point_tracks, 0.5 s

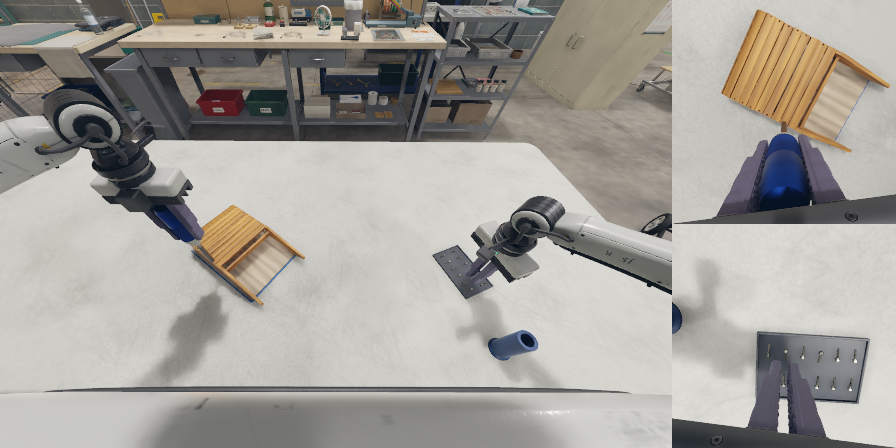R 378 143 612, 5 60 80, -30 -75 59, 9. L -332 20 501, 0 61 79, 100 1 0, 37. Base. Head 0 52. Camera 606, 0 -62 -79
0: (496.0, 253.7, 0.517)
1: (476.7, 280.3, 0.604)
2: (469.7, 270.8, 0.621)
10: (151.9, 193.8, 0.406)
11: (199.3, 232.2, 0.501)
12: (174.0, 232.0, 0.501)
base: (0.000, 0.000, 0.000)
head: (0.002, 0.907)

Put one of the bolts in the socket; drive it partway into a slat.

0: (496.0, 253.8, 0.517)
1: (476.8, 280.4, 0.604)
2: (469.6, 270.7, 0.621)
10: (152.2, 193.8, 0.406)
11: (191.2, 232.3, 0.500)
12: (182.3, 232.2, 0.501)
head: (0.003, 0.909)
